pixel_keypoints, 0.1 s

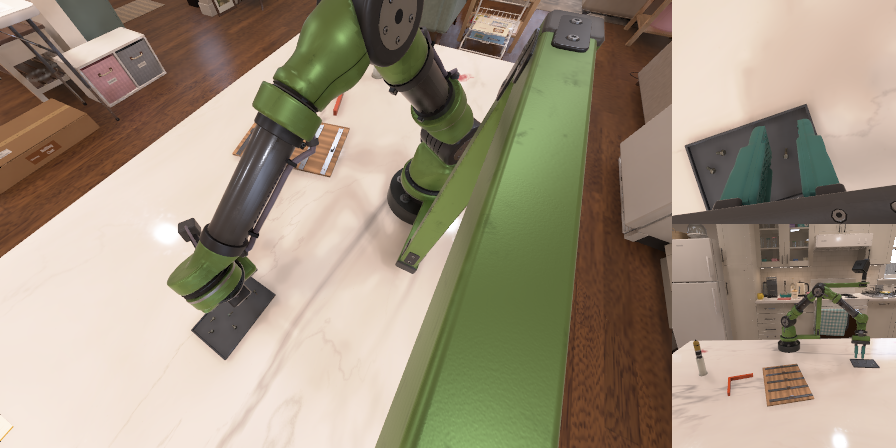R -206 112 474, -27 25 93, 67 -64 37, 26. Camera 530, 0 -50 -87

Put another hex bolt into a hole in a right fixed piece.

R389630471383637467400607473
